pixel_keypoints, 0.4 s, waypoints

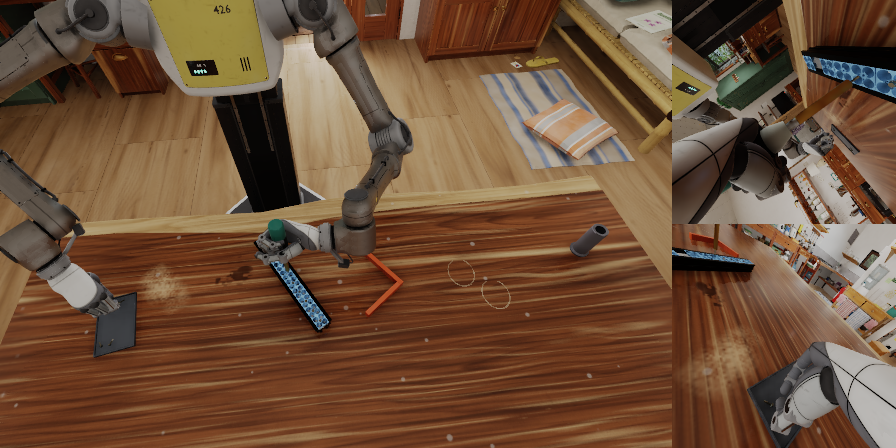R -572 196 890, 2 48 88, 70 62 -35, 0, tips 18 40 122, 19 62 124, 7 47 80, -11 43 72. L -175 81 767, -77 56 -31, 63 61 -47, 0, tips 22 -64 116, 21 -41 73, 6 -40 73, -10 -37 66. Base. Camera 869, -2 -56 -83

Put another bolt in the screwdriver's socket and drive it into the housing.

R244593498274610500278618500i500500500m500500500r500500500 L464507499423558500418549500t501493495i500494489m500490492r499492492 B500500500
